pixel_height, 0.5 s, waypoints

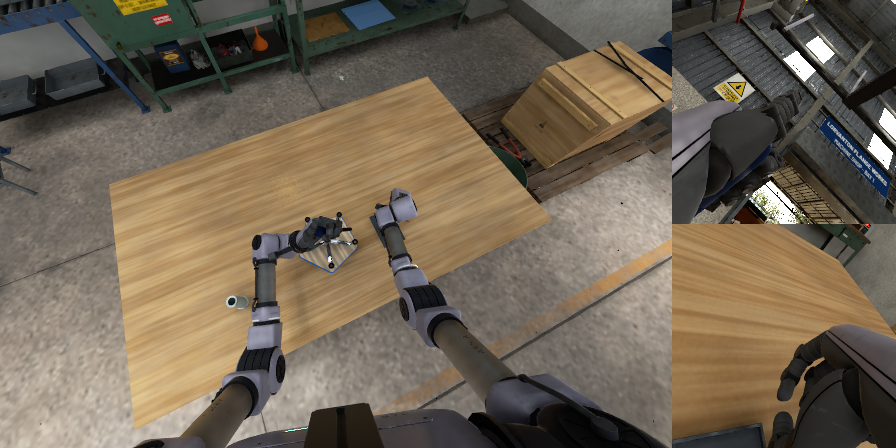R 237 858 416, 0 100 1, 27 -1 96, 2, tips 15 34 108, 22 59 109, 5 44 74, -11 40 66, -27 37 59. L 7 530 156, 77 -35 -53, -24 61 -75, 0, tips 67 -95 79, 22 -46 78, 5 -45 77, -11 -43 75, -29 -47 75. Base. Camera 890, 0 93 36, 100 0 0

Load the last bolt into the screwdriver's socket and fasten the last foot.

R391205032500500500499t500500500i500500501m500500500r500500500l500500500 L337242361501500501500t497499500i500501496m500500496r500500496l500500499 B489474388
